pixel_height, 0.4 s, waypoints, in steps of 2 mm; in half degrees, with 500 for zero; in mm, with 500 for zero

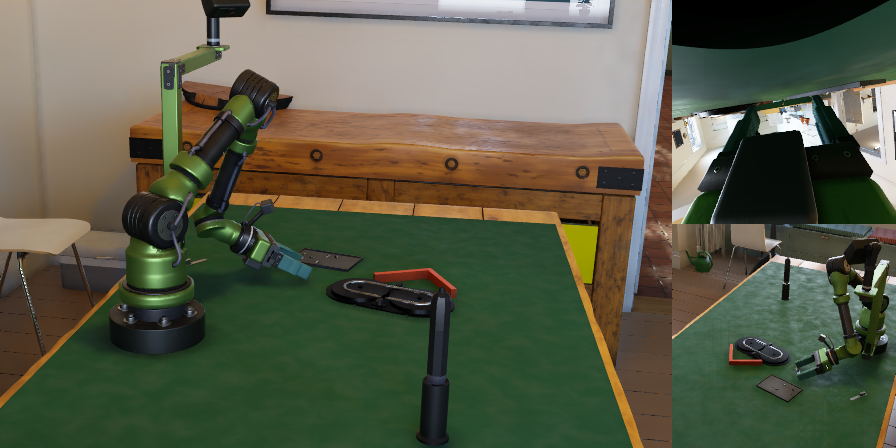R -60 663 1914, 84 48 25, -28 0 96, 76. Camera 1449, 1 29 96, 100 -3 0

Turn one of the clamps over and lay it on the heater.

R298267390500500500498
